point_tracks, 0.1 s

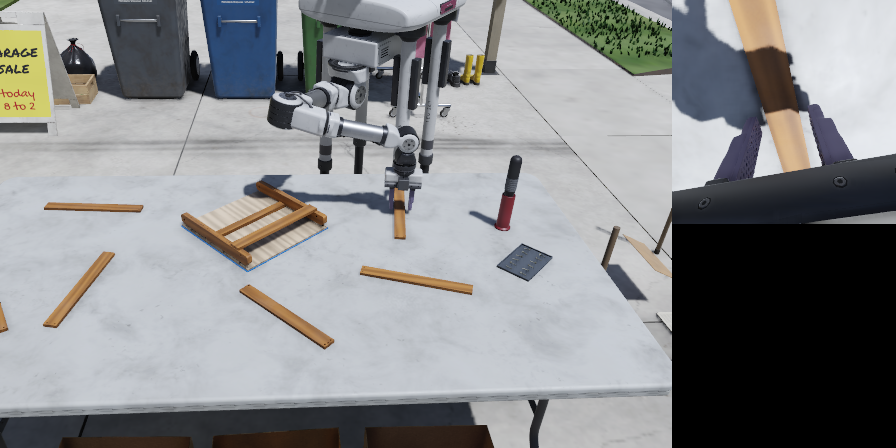R 201 -58 1825, -2 84 55, 100 6 -5, 46. Base. Camera 1727, 2 -84 -54
0: (402.9, 170.1, 1.759)
1: (389.0, 203.6, 1.826)
2: (410.4, 204.9, 1.823)
base: (0.000, 0.000, 0.000)

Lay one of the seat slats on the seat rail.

0: (402.2, 171.8, 1.763)
1: (388.3, 205.2, 1.830)
2: (409.7, 206.5, 1.827)
